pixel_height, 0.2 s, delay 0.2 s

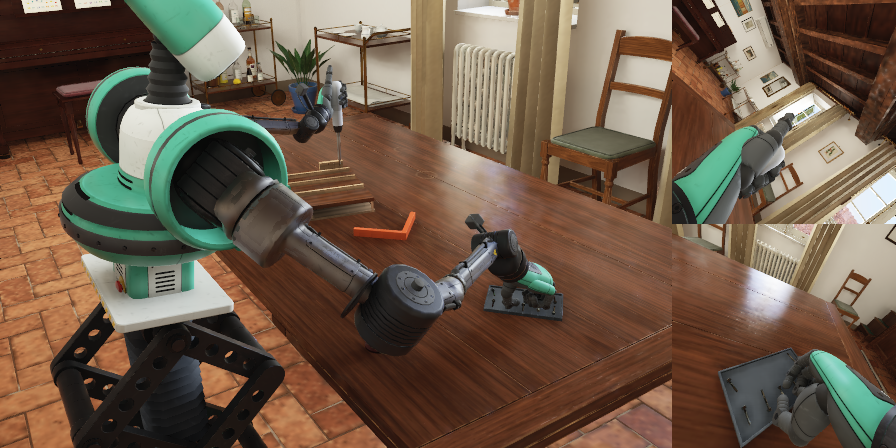R 334 696 1107, -6 97 24, 95 -2 31, 2, tips 17 35 106, 18 60 108, 6 43 75, -10 40 67, -21 39 60. L 31 411 1849, 90 -26 34, 38 10 -92, 0, tips 68 -94 79, 21 -36 78, 5 -29 67, -11 -27 63, -27 -33 69. Base. Camera 706, -2 41 91, 100 4 0

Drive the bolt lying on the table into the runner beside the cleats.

R520305010t500499500i500499500m500500499r500501500l500499499 L352085293500500501500t496499502i501499495m500498493r500498496l500500497 B500500500
